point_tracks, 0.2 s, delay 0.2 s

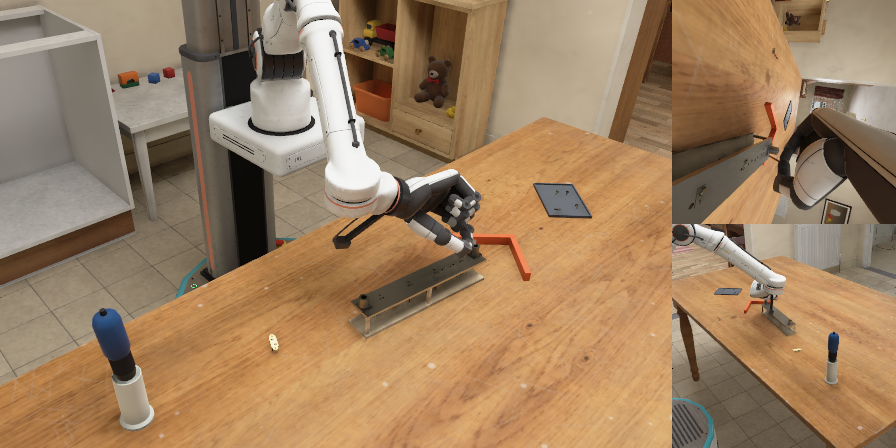R 253 38 1097, 79 61 12, 28 -52 80, 0, tips 25 57 154, 27 74 156, 9 63 94, -14 59 84, -31 58 76. Base. Camera 717, 1 -84 -55
0: (422.8, 203.9, 1.083)
1: (472.6, 247.0, 1.089)
2: (473.7, 241.0, 1.105)
3: (0.025, 0.057, 0.154)
4: (0.027, 0.074, 0.156)
5: (0.009, 0.063, 0.094)
6: (-0.014, 0.059, 0.084)
7: (-0.031, 0.058, 0.076)
base: (0.000, 0.000, 0.000)

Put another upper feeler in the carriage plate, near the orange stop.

0: (419.4, 207.3, 1.089)
1: (471.6, 247.8, 1.092)
2: (472.6, 241.8, 1.108)
3: (0.026, 0.062, 0.152)
4: (0.028, 0.071, 0.155)
5: (0.010, 0.064, 0.091)
6: (-0.014, 0.060, 0.081)
7: (-0.031, 0.059, 0.074)
